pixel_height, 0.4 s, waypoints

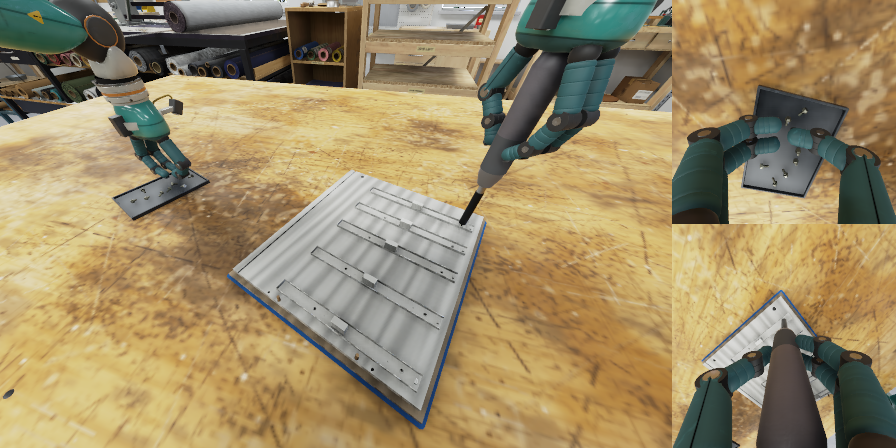R 205 120 260, -2 100 -2, 33 -1 -94, 21, tips 0 -19 143, 12 20 146, -12 19 146. L -341 265 408, 0 100 0, 90 0 -43, 6, tips 0 12 129, 12 -11 130, -12 -11 131. Base. Head 15 45. Camera 278, 0 71 71, 100 0 0

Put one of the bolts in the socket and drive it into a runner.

R504142155500500500485t500523489i500479492m500482493 L174175013500500500501t500500500i500501500m500500500 B500500500 E499500
